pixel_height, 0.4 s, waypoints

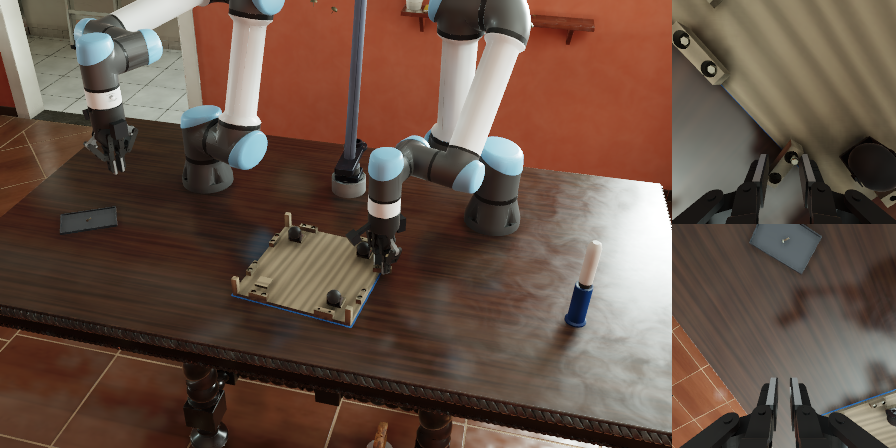R -508 799 1431, 0 100 0, 70 0 72, 11. L 118 1034 1366, 1 100 1, -47 0 88, 29. Camera 1075, 0 56 83, 100 -1 0

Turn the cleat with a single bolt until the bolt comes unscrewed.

R115161276 L381261040499495501490
